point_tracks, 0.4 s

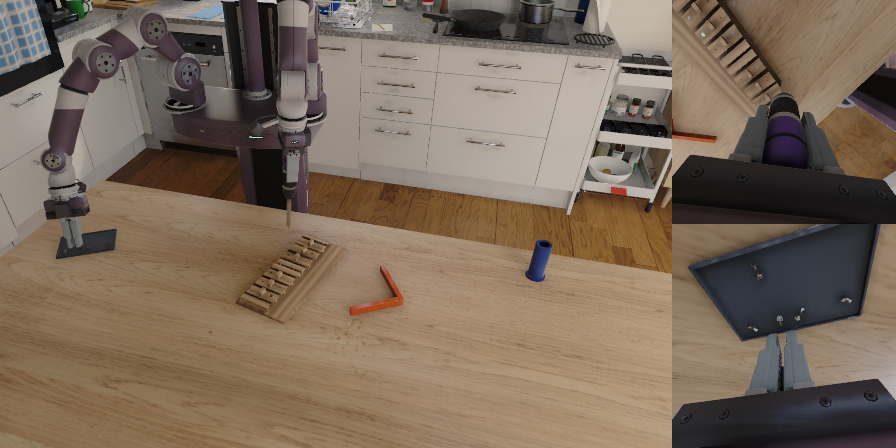R -697 48 1373, 7 96 28, 98 -12 16, 9. L -114 -128 1287, -7 82 57, -25 -57 78, 36. Base. Camera 876, 0 -81 -58
0: (64.3, 197.4, 1.340)
1: (68.3, 241.8, 1.371)
2: (79.7, 240.4, 1.376)
10: (290.5, 127.3, 1.219)
11: (287.3, 166.4, 1.309)
12: (291.3, 177.2, 1.265)
base: (0.000, 0.000, 0.000)

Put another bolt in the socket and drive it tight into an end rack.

0: (64.4, 197.4, 1.340)
1: (68.2, 241.8, 1.371)
2: (79.9, 240.4, 1.376)
10: (297.7, 130.2, 1.230)
11: (295.9, 169.9, 1.316)
12: (302.2, 178.2, 1.282)
